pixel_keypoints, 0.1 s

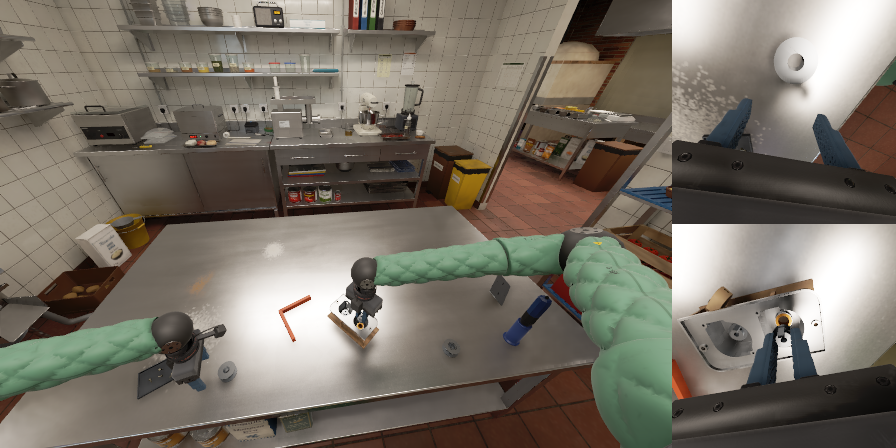R 86 308 752, 0 82 58, 73 40 -56, 17. L -380 418 638, 0 81 58, 33 55 -77, 72. Camera 1531, 0 -82 -58

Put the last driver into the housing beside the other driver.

R527603506522634499527639512 L350687500365744500369693500
